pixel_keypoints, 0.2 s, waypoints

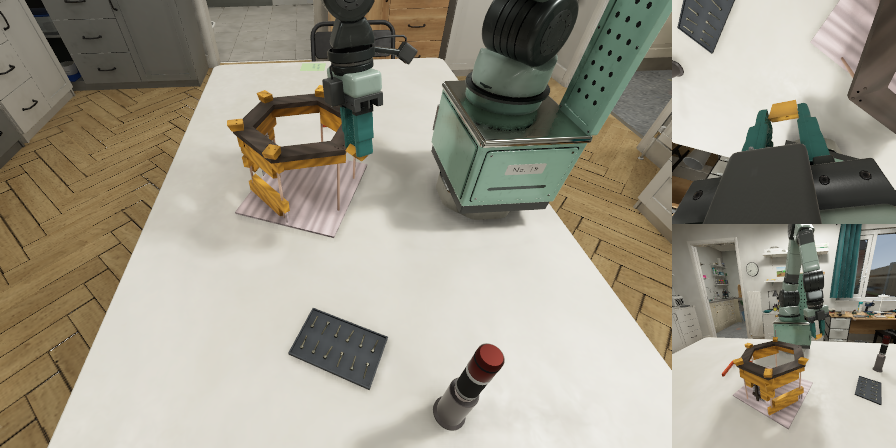R 38 -137 598, 11 80 60, -42 -51 76, 31. Camera 584, -1 -70 -72

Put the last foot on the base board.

R503256498519363537514358495
